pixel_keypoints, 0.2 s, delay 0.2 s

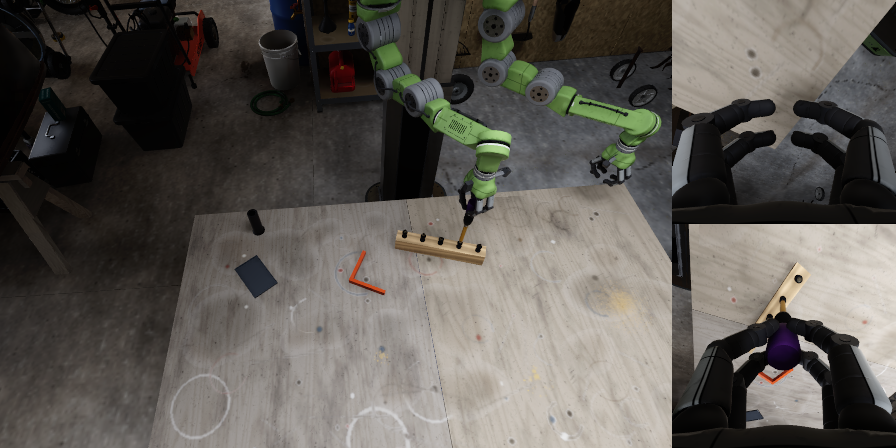R 416 -51 1241, 6 59 81, 38 73 -56, 7, tips 19 -12 145, 18 11 146, -18 11 145, -18 -13 146. L 960 -165 1461, 6 58 81, -55 -66 51, 16, tips 18 16 131, 18 -16 131, -18 -16 131, -18 16 131. Base. Camera 1286, -7 -58 -81

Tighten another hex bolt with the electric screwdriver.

R643435502633471500636477504t498514493i507476487m507478488r507524488 L781395500761427498768434502t500500500i500500500m500500500r500500500 B500500500
